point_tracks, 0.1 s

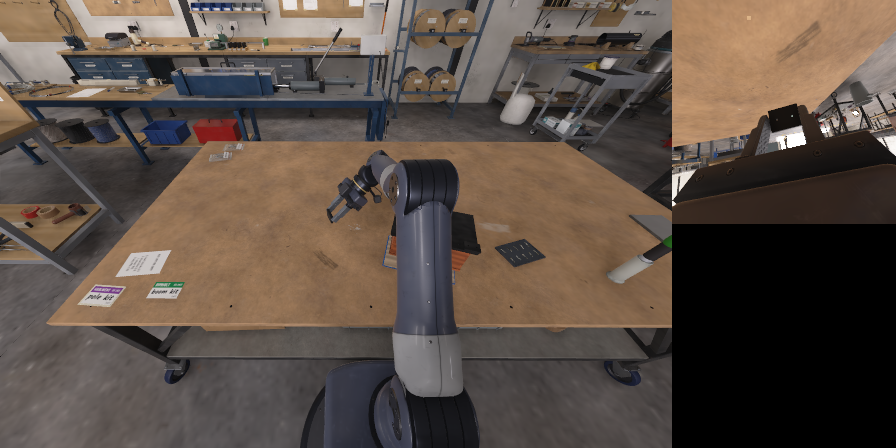R -10 -35 771, -66 67 33, 35 67 -65, 42. Base. Head 0 45. Camera 698, 0 -70 -71
0: (356.2, 187.6, 0.731)
1: (329.0, 207.3, 0.791)
2: (335.1, 218.8, 0.751)
base: (0.000, 0.000, 0.000)
head: (-0.001, 0.792)

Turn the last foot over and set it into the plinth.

0: (357.1, 175.5, 0.697)
1: (329.0, 197.8, 0.754)
2: (334.4, 207.4, 0.720)
